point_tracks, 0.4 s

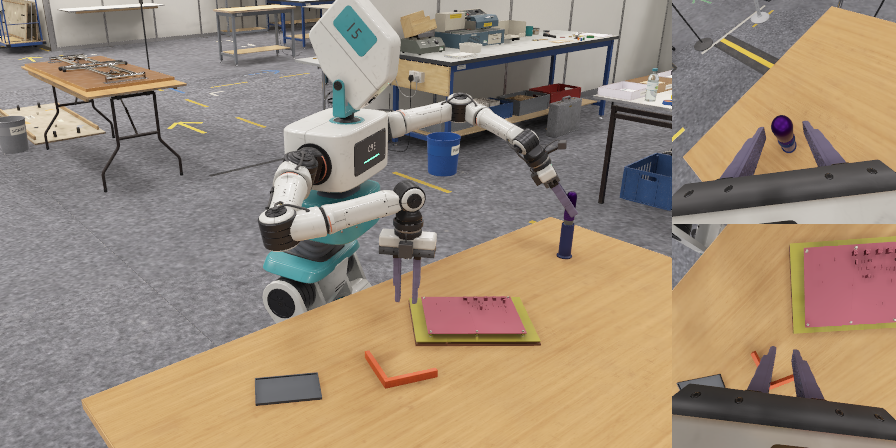R 170 175 1602, 2 92 39, 97 7 -22, 29. L 732 -51 2071, 60 77 23, -15 38 -91, 69. Base. Camera 925, -2 -92 -38
0: (406.5, 250.5, 1.556)
1: (395.3, 294.6, 1.608)
2: (415.6, 296.5, 1.597)
10: (549.1, 176.6, 2.043)
11: (572.0, 211.9, 2.030)
12: (566.9, 201.7, 2.111)
base: (0.000, 0.000, 0.000)

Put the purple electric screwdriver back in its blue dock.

0: (406.5, 250.4, 1.556)
1: (395.2, 294.5, 1.607)
2: (415.5, 296.4, 1.597)
10: (536.9, 158.4, 2.028)
11: (560.0, 194.5, 2.010)
12: (554.9, 183.7, 2.101)
